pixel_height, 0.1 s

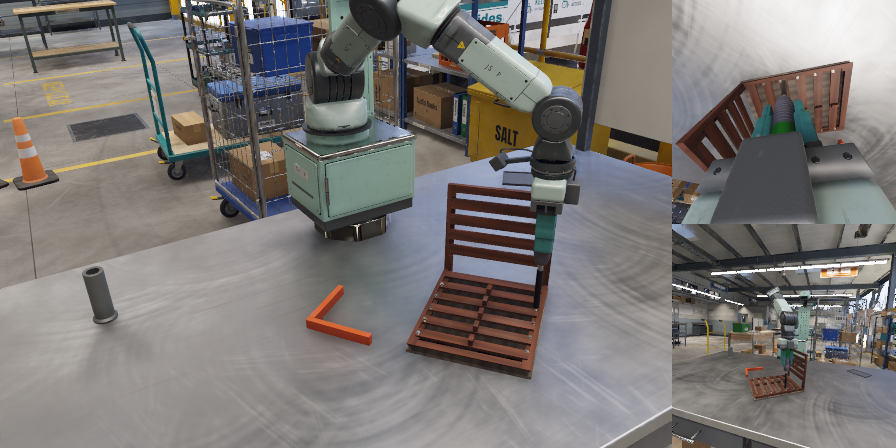R 332 484 874, 1 100 0, -40 0 -92, 30. Camera 656, -3 44 90, 100 6 0

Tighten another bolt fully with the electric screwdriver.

R544238172500500500470
